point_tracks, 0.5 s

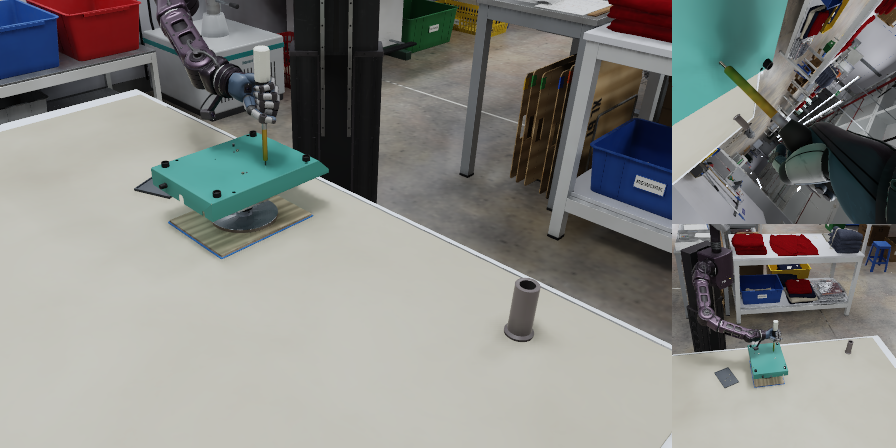R -124 -199 1202, 27 56 -79, 95 -2 31, 0, tips 29 53 86, 17 31 58, 5 30 58, -8 26 55, -18 25 53. Base. Camera 705, 1 -86 -51
0: (255.3, 87.3, 1.297)
1: (261.3, 113.3, 1.199)
2: (272.2, 113.7, 1.206)
3: (0.029, 0.053, 0.086)
4: (0.017, 0.031, 0.058)
5: (0.005, 0.030, 0.058)
6: (-0.008, 0.026, 0.055)
7: (-0.018, 0.025, 0.053)
base: (0.000, 0.000, 0.000)

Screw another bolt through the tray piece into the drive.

0: (256.1, 87.3, 1.296)
1: (262.3, 113.8, 1.199)
2: (273.1, 114.1, 1.205)
3: (0.029, 0.056, 0.085)
4: (0.019, 0.038, 0.048)
5: (0.004, 0.039, 0.048)
6: (-0.009, 0.037, 0.043)
7: (-0.019, 0.035, 0.038)
